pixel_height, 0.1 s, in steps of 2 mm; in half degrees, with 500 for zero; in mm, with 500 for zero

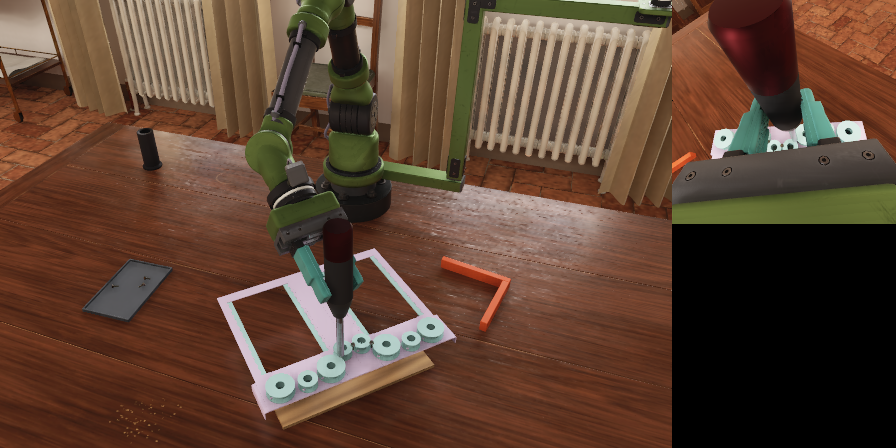R -4 502 563, 44 51 -74, -86 1 -51, 38. Camera 1478, -1 58 81, 100 1 0

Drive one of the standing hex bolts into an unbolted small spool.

R337286486500500500490
